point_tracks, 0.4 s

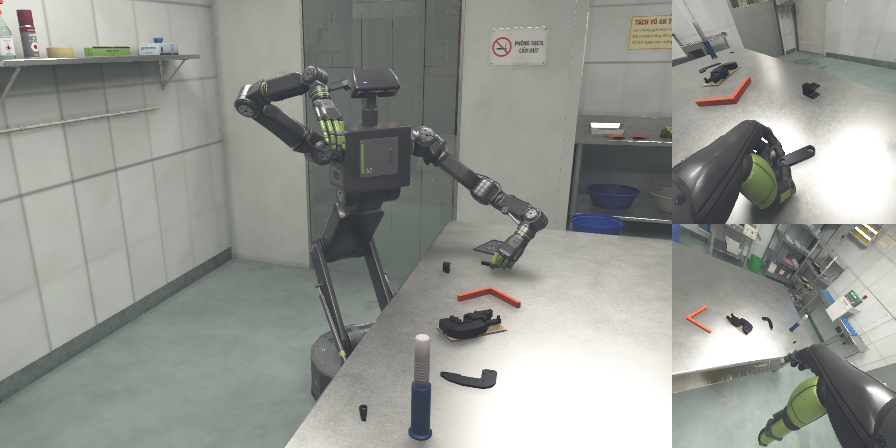R -7 -244 1719, 2 95 30, 39 27 -88, 96, tips 15 -12 123, 21 106 124, 4 106 125, -13 107 122, -28 104 102. L 563 155 1994, -31 80 52, 63 -24 74, 4, tips 18 -34 106, 18 -60 107, 7 -45 63, -10 -43 56, -22 -42 51. Base. Camera 749, -2 -95 -30
0: (331.9, 103.4, 1.683)
1: (325.7, 140.7, 1.770)
2: (340.4, 146.0, 1.668)
3: (0.015, -0.012, 0.123)
4: (0.021, 0.106, 0.124)
5: (0.004, 0.106, 0.125)
6: (-0.013, 0.107, 0.122)
7: (-0.028, 0.104, 0.102)
10: (509.3, 240.3, 1.931)
11: (494.9, 265.7, 2.002)
12: (492.1, 267.7, 1.985)
13: (0.018, -0.034, 0.106)
14: (0.018, -0.060, 0.107)
15: (0.007, -0.045, 0.063)
16: (-0.010, -0.043, 0.056)
17: (-0.022, -0.042, 0.051)
base: (0.000, 0.000, 0.000)

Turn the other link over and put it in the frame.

0: (331.9, 103.4, 1.683)
1: (325.6, 140.7, 1.770)
2: (340.3, 146.0, 1.668)
10: (513.2, 239.5, 1.937)
11: (497.5, 265.4, 2.003)
12: (495.8, 267.2, 1.987)
13: (0.018, -0.040, 0.103)
14: (0.019, -0.053, 0.104)
15: (0.007, -0.045, 0.062)
16: (-0.010, -0.043, 0.055)
